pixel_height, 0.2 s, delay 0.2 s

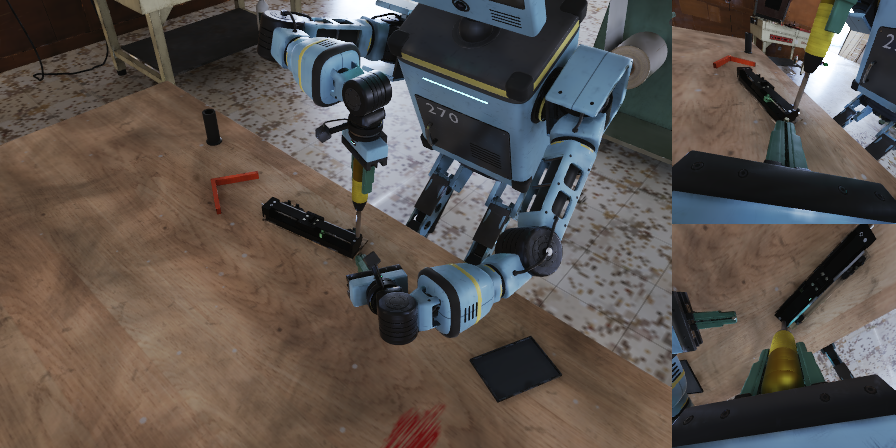R 59 666 841, -1 100 0, -44 0 90, 35. L 60 786 722, -25 30 92, 96 0 27, 2. Base. Camera 879, 0 68 73, 100 -1 0

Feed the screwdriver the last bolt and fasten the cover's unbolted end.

R361177224500500500491 L361261093500500500498 B500500500
